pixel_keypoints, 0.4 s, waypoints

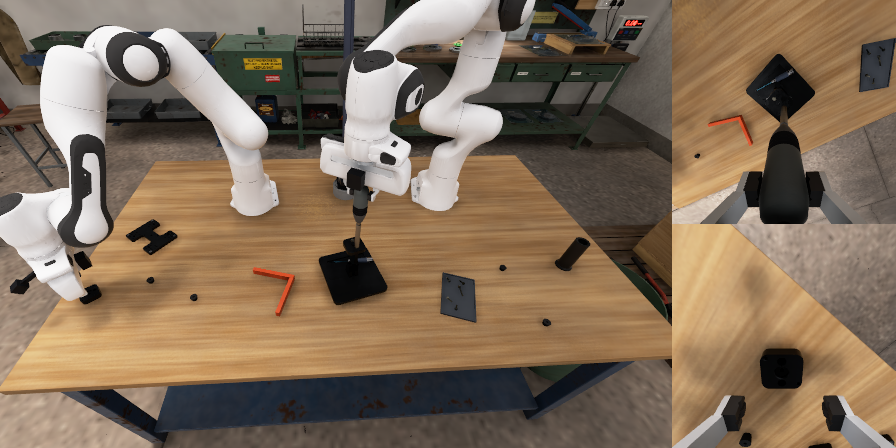R -713 162 838, -2 72 69, -66 -53 53, 65. L 59 -73 700, -1 72 70, 89 32 -32, 36. Camera 770, 1 -72 -69

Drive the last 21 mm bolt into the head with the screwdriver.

R216543499 L529386507529457514521452498
